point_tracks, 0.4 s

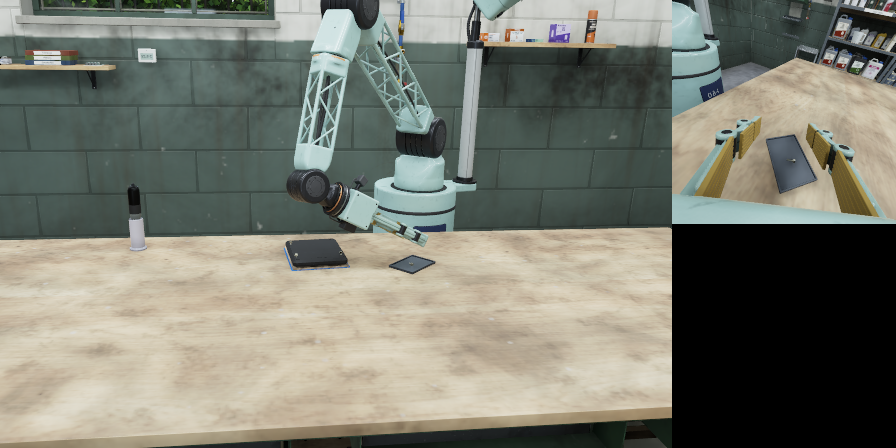R 201 29 1623, 80 36 48, 43 20 -88, 90. Base. Camera 580, 2 -96 -29
0: (374.7, 217.4, 1.566)
1: (397.7, 229.3, 1.672)
2: (419.5, 238.0, 1.575)
base: (0.000, 0.000, 0.000)

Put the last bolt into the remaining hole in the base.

0: (383.3, 213.7, 1.533)
1: (395.0, 227.6, 1.653)
2: (425.8, 233.1, 1.571)
